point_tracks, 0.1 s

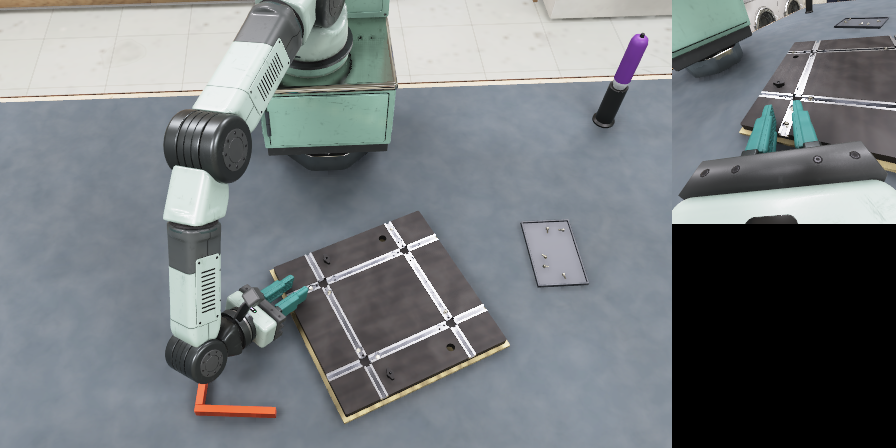R -75 117 1183, 64 -39 66, 74 55 -39, 25. Camera 1071, 0 -58 -81
0: (243.7, 321.6, 1.104)
1: (284.0, 281.4, 1.192)
2: (301.9, 296.0, 1.175)

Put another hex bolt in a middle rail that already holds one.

0: (250.8, 314.6, 1.092)
1: (289.2, 276.1, 1.184)
2: (305.9, 288.4, 1.169)
